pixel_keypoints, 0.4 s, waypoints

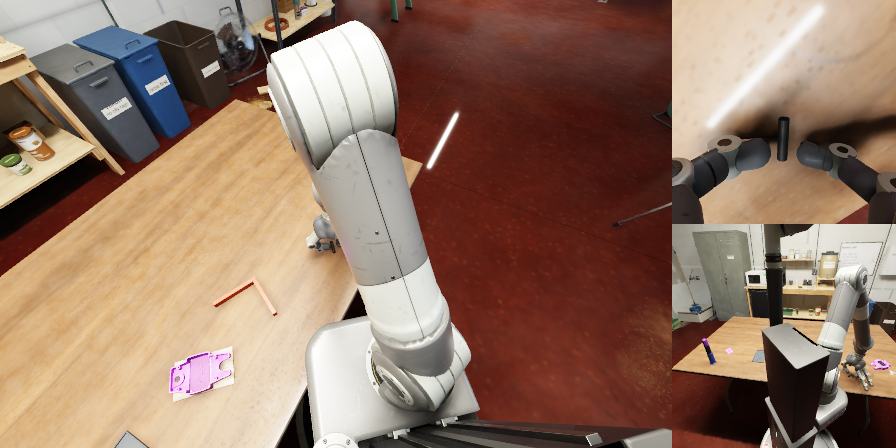R -8 72 878, -1 57 82, 97 -18 13, 22, tips 0 -24 158, 30 123 159, 0 21 160, -30 124 157. Base. Camera 778, 0 -57 -82

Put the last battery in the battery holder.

R496503511492535510501532509t500505500i500502498m500495500r500500500 B500500500
